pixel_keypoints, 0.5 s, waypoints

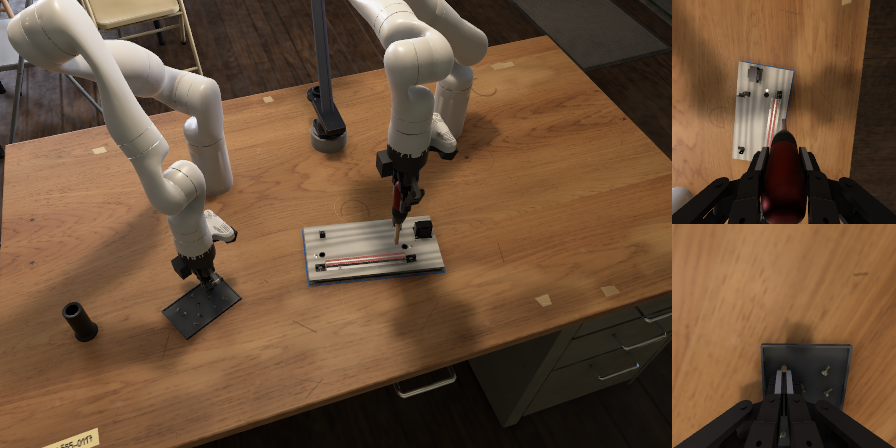R -287 130 1289, 0 63 77, 70 55 -45, 2. L 130 -55 1135, 1 63 77, 28 74 -61, 32. Camera 1109, 0 -63 -77

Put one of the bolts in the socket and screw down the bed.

R372534463384567474388574477 L562379498558453506558442489
